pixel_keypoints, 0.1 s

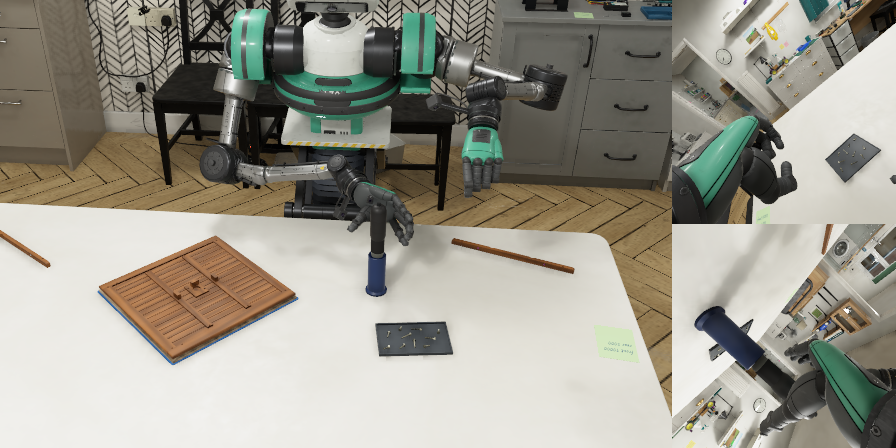R 91 21 1614, -11 56 -82, 98 21 2, 96, tips 15 -12 123, 21 106 124, 4 106 126, -13 107 122, -28 104 103. L 259 -52 1479, -5 96 28, 18 -27 95, 10, tips 18 -29 106, 18 -65 108, 6 -44 74, -10 -40 66, -21 -39 59. Base. Camera 1027, 0 -85 -53

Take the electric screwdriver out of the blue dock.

R544479485514517484568535484t500500500i500500500m500500500r500500500l500501500 L637368500631456498631461502t500501500i500500500m500500499r500500500l500500500
